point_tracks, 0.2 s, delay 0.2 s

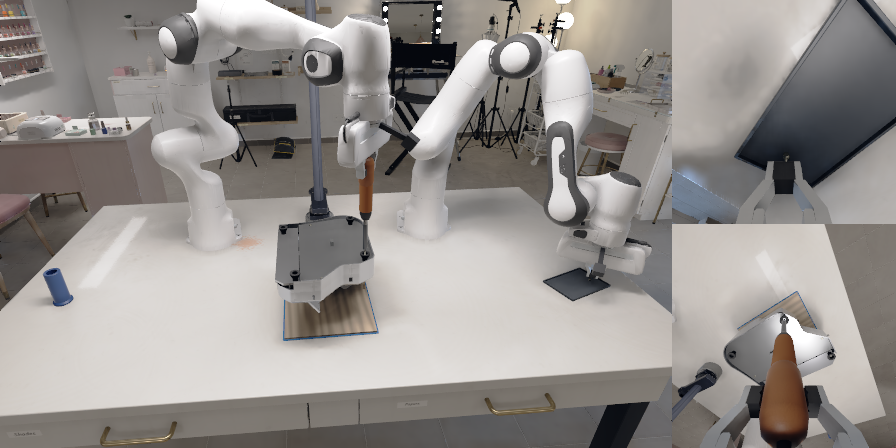R 63 -117 860, 3 88 47, -44 43 -79, 35. L 710 136 1135, 1 88 47, -86 -23 46, 0. Camera 695, -2 -88 -47
0: (365.3, 109.2, 0.804)
1: (369.8, 163.1, 0.882)
2: (359.9, 171.7, 0.839)
10: (604.9, 234.4, 1.079)
11: (588.0, 271.2, 1.140)
12: (596.3, 273.2, 1.131)

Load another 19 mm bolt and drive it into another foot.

0: (365.5, 110.0, 0.804)
1: (369.2, 164.6, 0.878)
2: (361.1, 171.6, 0.843)
10: (603.7, 237.1, 1.083)
11: (587.0, 273.6, 1.144)
12: (595.2, 275.7, 1.135)
